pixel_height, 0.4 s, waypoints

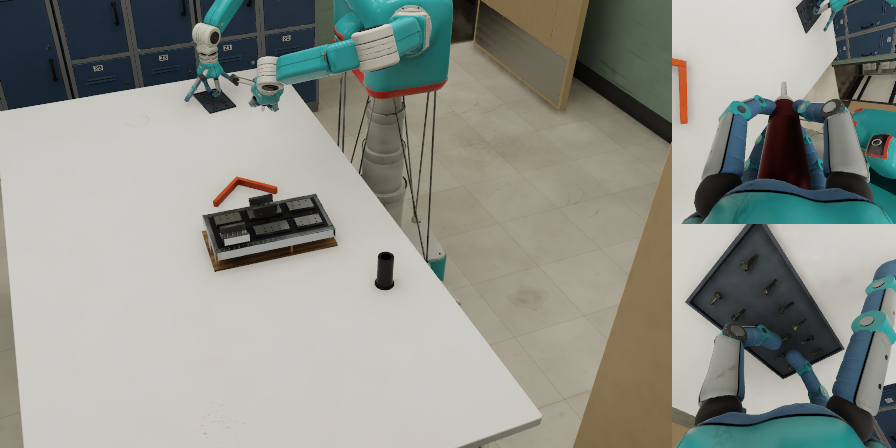R -413 1216 2295, 0 100 0, -61 0 79, 12, tips 0 -13 112, 96 0 108, 0 13 112, -96 0 108. L -186 980 1829, -15 69 71, -56 -65 52, 27, tips 0 21 123, 21 0 123, 0 -19 122, -19 0 122. Base. Camera 1233, 0 61 79, 100 -1 0

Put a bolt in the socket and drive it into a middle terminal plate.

R212097005500499500501t500500500i499500500m500501500r500500500 L265097254500500500485t502470480i460508466m511529481r530510479 B500500500
